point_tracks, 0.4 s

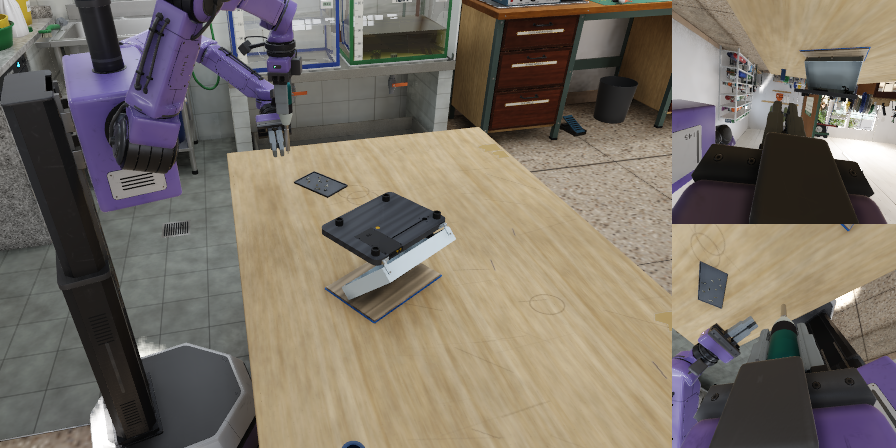R -125 -286 1280, 1 84 55, -10 55 -83, 36. L -159 -202 1460, 19 82 -54, 98 -15 12, 8. Base. Camera 827, -1 -84 -55
0: (279.9, 54.1, 1.214)
1: (285.3, 100.3, 1.303)
2: (281.1, 108.7, 1.257)
10: (271.7, 118.3, 1.525)
11: (282.3, 148.7, 1.462)
12: (272.1, 150.1, 1.459)
base: (0.000, 0.000, 0.000)

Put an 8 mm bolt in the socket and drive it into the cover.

0: (303.5, 72.9, 1.139)
1: (304.4, 121.7, 1.224)
2: (306.5, 129.4, 1.185)
10: (281.2, 112.7, 1.521)
11: (295.7, 152.3, 1.520)
12: (285.9, 154.7, 1.523)
